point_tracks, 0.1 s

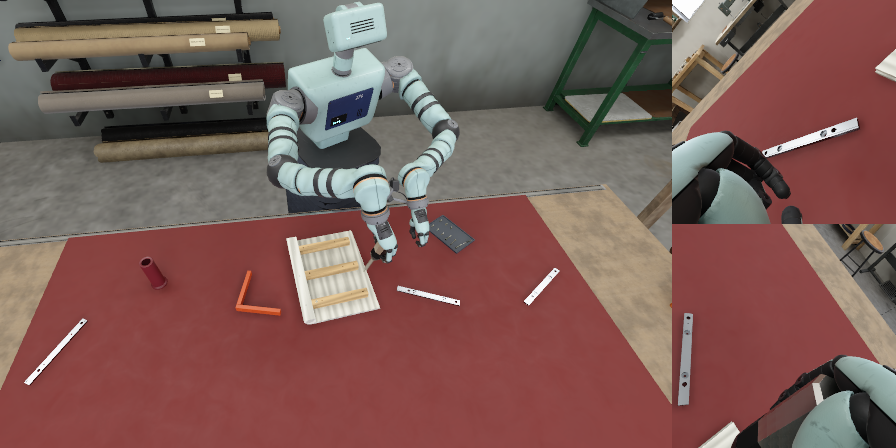R 116 62 928, -7 41 91, 44 83 -33, 27, tips 12 19 104, 17 58 105, 4 59 105. L 250 54 1140, -1 66 75, -36 -70 62, 3, tips 14 -28 90, 15 -51 92, 6 -37 62. Base. Camera 981, 1 -66 -75
0: (390.7, 228.9, 0.818)
1: (376.3, 239.5, 0.935)
2: (385.2, 255.2, 0.920)
3: (0.012, 0.019, 0.104)
4: (0.017, 0.058, 0.105)
5: (0.004, 0.059, 0.105)
10: (422.0, 214.0, 1.050)
11: (413.1, 237.5, 1.147)
12: (416.7, 242.9, 1.133)
13: (0.014, -0.028, 0.090)
14: (0.015, -0.051, 0.092)
15: (0.006, -0.037, 0.062)
base: (0.000, 0.000, 0.000)

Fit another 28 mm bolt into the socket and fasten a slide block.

0: (389.1, 224.3, 0.820)
1: (375.6, 241.3, 0.931)
2: (383.2, 251.0, 0.920)
3: (0.014, 0.039, 0.099)
4: (0.017, 0.042, 0.100)
5: (0.004, 0.051, 0.103)
10: (422.1, 214.0, 1.050)
11: (413.2, 237.5, 1.147)
12: (416.8, 242.8, 1.133)
15: (0.006, -0.037, 0.061)
